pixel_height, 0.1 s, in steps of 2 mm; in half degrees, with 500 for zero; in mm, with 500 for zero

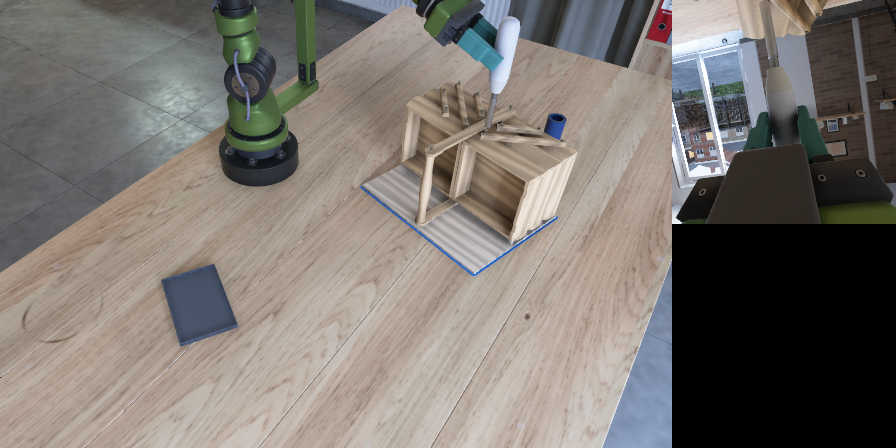R 268 444 863, 73 43 -53, 59 0 81, 33. Camera 1533, 0 69 72, 100 -1 0

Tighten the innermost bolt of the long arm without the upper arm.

R496056542500500500467
